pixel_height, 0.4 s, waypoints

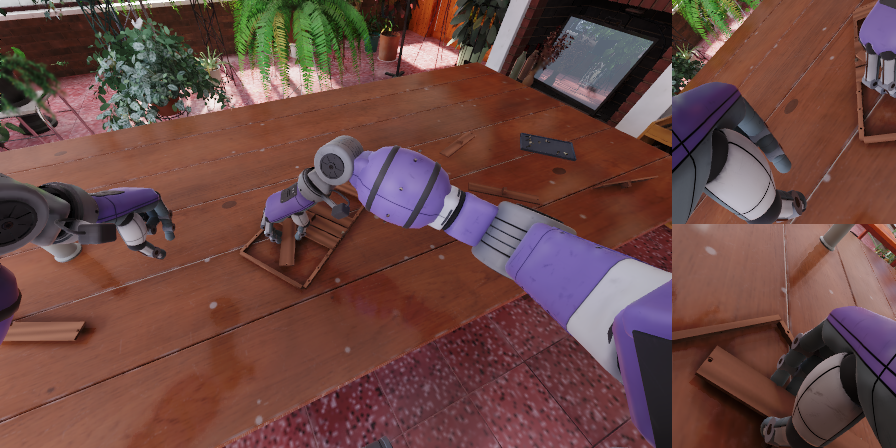R -103 460 354, -3 100 6, -100 -3 -6, 27, tips 15 27 124, 24 69 125, 6 69 125, -10 42 58. L -280 349 253, 0 100 0, -3 0 -100, 10, tips 15 -29 125, 15 -64 125, 6 -43 74, -10 -40 66. Base. Head -23 50. Camera 480, 0 77 64, 100 0 0

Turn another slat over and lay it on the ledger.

R288234022500500500485t501505499i500498499m500497499r500499500 L163242131500500500499t500500500i501500500m500500500r500500499 B500500500
